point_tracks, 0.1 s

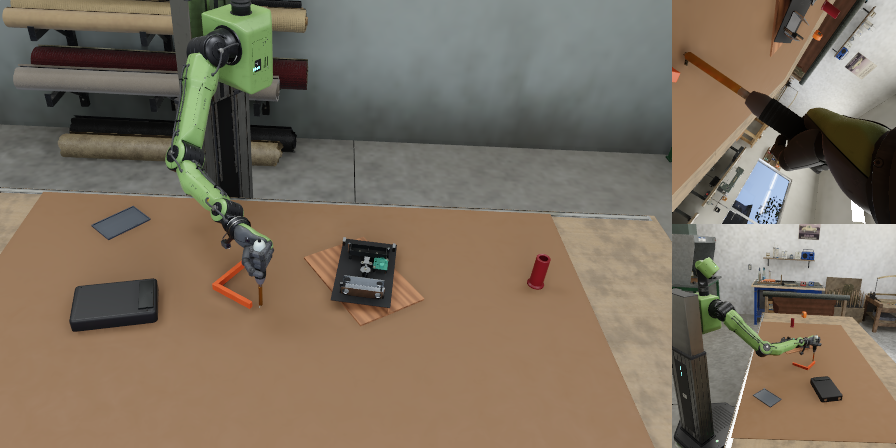R -204 119 1525, -9 64 -76, 99 12 -1, 0, tips 35 64 102, 20 39 67, 6 37 66, -10 36 59. Base. Camera 1953, 4 -80 -60
0: (260.1, 239.2, 1.616)
1: (247.3, 271.1, 1.525)
2: (255.4, 272.2, 1.524)
3: (0.035, 0.064, 0.102)
4: (0.020, 0.039, 0.067)
5: (0.006, 0.037, 0.066)
6: (-0.010, 0.036, 0.059)
base: (0.000, 0.000, 0.000)

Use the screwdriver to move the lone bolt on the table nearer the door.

0: (259.9, 237.8, 1.620)
1: (247.8, 269.9, 1.529)
2: (255.9, 270.8, 1.529)
3: (0.034, 0.065, 0.102)
4: (0.021, 0.045, 0.059)
5: (0.005, 0.048, 0.061)
6: (-0.010, 0.044, 0.053)
